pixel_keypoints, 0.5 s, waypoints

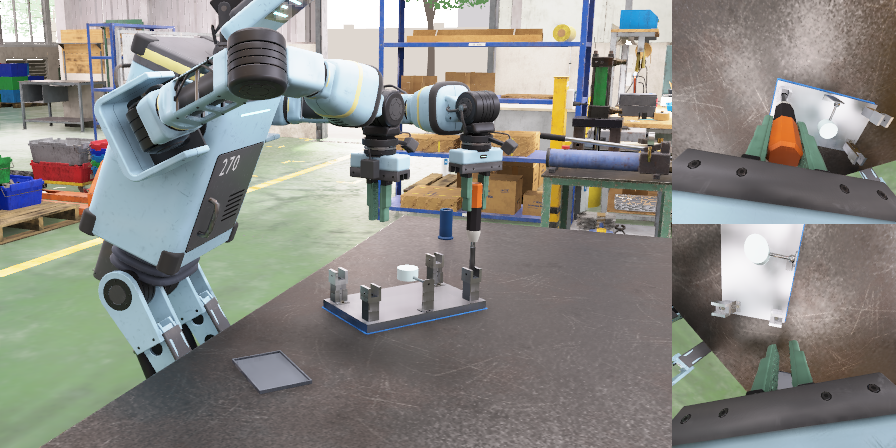R 85 -19 1485, 0 98 22, 80 13 -58, 15. L 299 -42 1629, 1 98 21, -86 11 -49, 30. Base. Camera 558, 0 -97 -22

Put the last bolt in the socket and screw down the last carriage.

R543395500 L638395501632478506640477497 B500500500
